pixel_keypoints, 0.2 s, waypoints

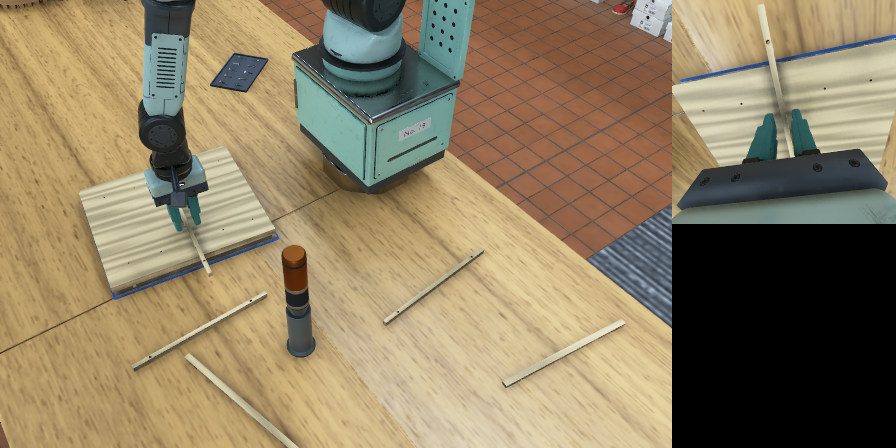R -276 -9 1185, 1 69 73, -89 33 -31, 24. Camera 912, -1 -69 -73

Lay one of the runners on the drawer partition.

R339424508363490506340502506
